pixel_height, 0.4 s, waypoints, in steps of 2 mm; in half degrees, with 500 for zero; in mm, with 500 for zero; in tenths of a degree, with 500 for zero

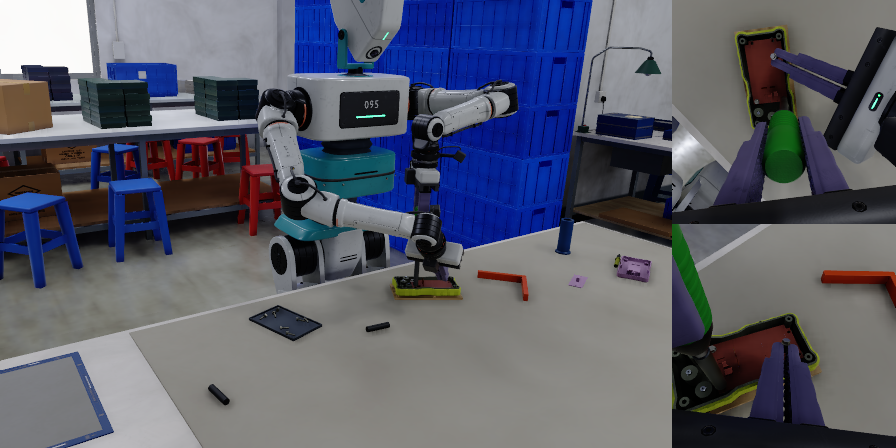R 290 576 1386, 31 69 66, 90 1 -43, 3. L 222 458 1390, -1 100 0, 8 0 -100, 32. Base. Camera 1401, 1 31 95, 100 -3 0

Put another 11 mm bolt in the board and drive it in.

R444278402502501498501 L418229472500500500468 B500500500
